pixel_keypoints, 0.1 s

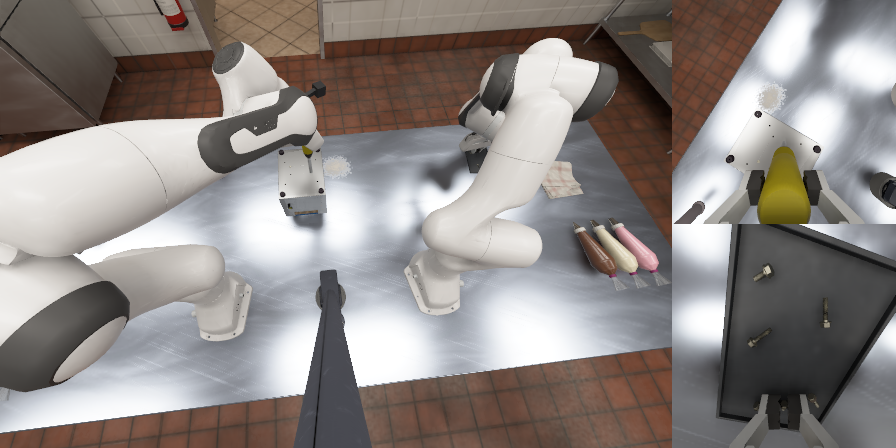R 607 -320 1082, 0 39 92, -97 24 -10, 6. L -84 -260 692, 37 10 93, 59 74 -31, 32. Camera 889, 0 -39 -92

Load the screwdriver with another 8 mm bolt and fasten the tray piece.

R655358500640387499637389501 L444325502470362509467355494
